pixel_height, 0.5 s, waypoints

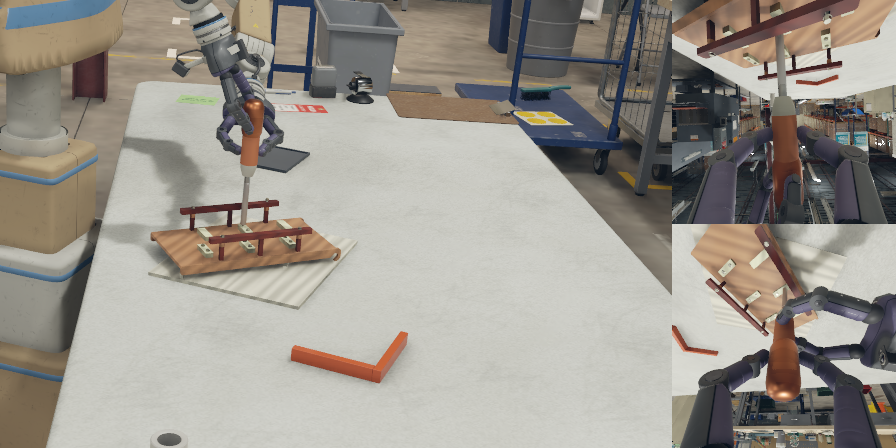R -94 516 1774, 45 89 -6, 14 0 99, 29, tips 0 -23 145, 0 22 145. L -94 566 1780, 9 31 -95, 100 0 10, 23, tips 0 21 145, 0 -18 145. Base. Camera 739, 3 36 93, 100 -9 0

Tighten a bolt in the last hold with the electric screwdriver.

R249121223500500500485t500523491i500467484 L248148173500500500485t500478491i500532484 B500500500
